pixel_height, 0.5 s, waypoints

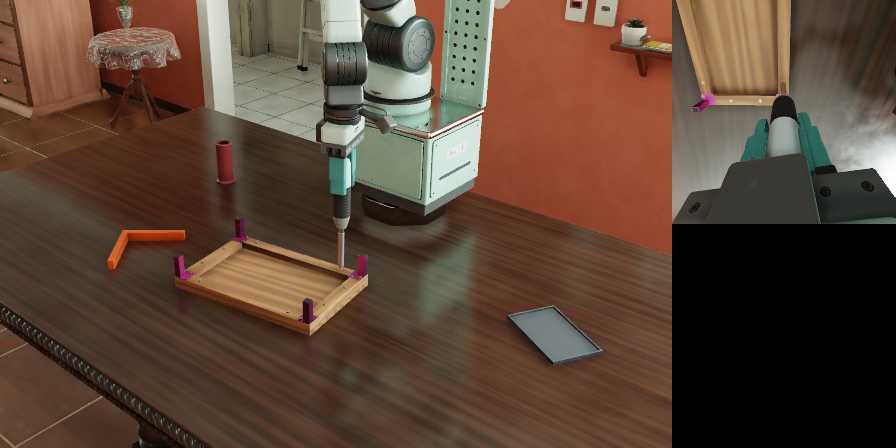R 9 608 1352, -1 100 0, 36 0 93, 32. Camera 815, 0 46 89, 100 0 0

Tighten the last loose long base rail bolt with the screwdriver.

R341184203500500500468
